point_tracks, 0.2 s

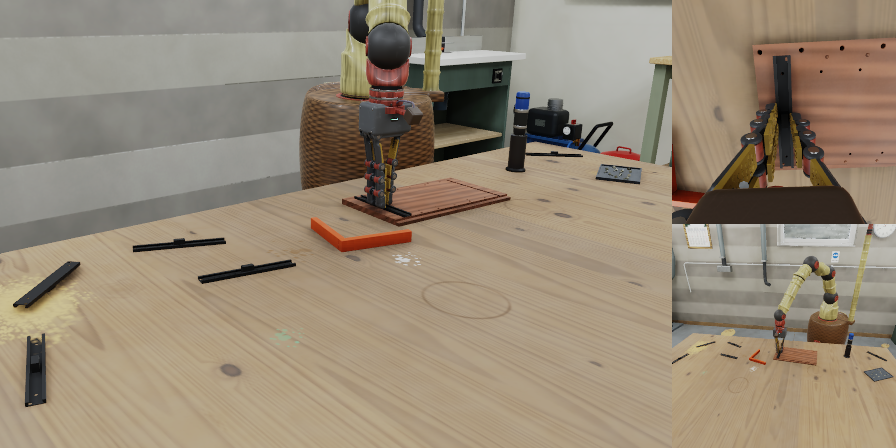R 89 -56 1283, -2 95 32, 81 -17 57, 15. Base. Camera 389, 2 -95 -32
0: (383.7, 132.4, 1.245)
1: (374.0, 195.4, 1.273)
2: (388.0, 192.7, 1.293)
base: (0.000, 0.000, 0.000)

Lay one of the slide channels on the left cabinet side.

0: (383.9, 131.7, 1.245)
1: (374.1, 194.8, 1.273)
2: (388.1, 192.1, 1.293)
